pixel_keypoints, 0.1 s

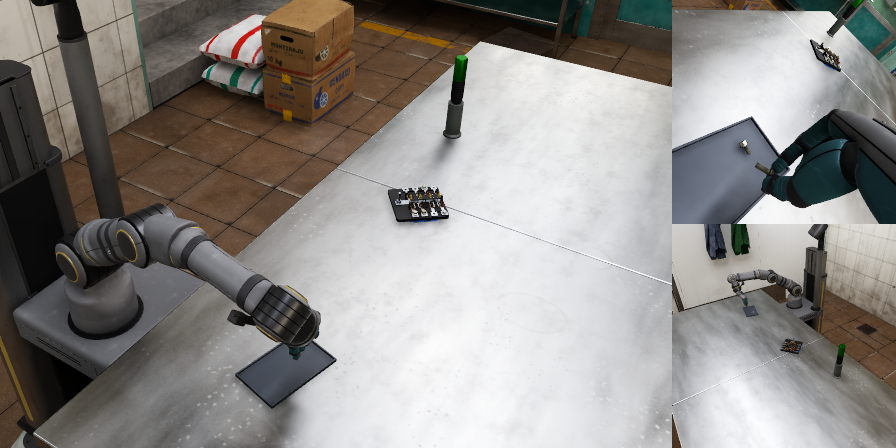R -60 207 1171, -13 77 63, 46 -51 72, 0, tips 13 31 104, 13 50 105, 6 37 61. Base. Camera 949, 1 -79 -61

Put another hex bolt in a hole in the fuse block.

Rt501501500i500498499m500500500 B500501500
